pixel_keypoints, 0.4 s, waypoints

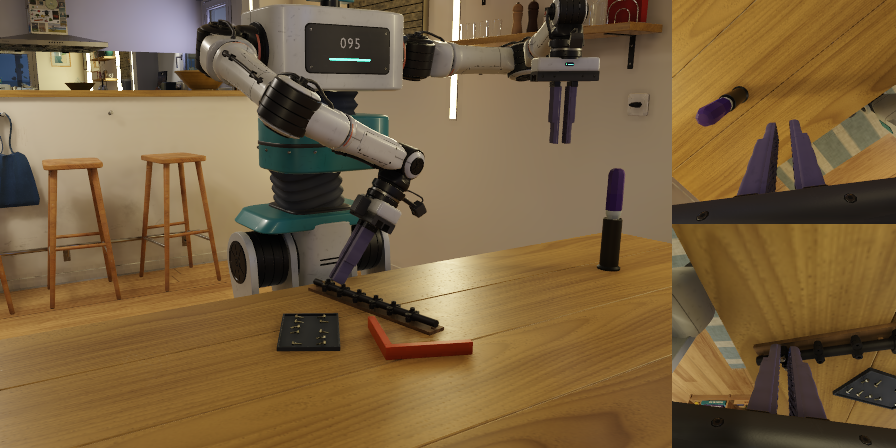R 5 101 1216, -50 87 0, 29 17 -94, 10. L 480 -184 1335, 0 98 20, -100 1 -2, 15. Base. Camera 379, 0 -98 -20

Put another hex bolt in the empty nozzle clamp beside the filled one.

R534475466498553472503560466 L725285500 B500500500
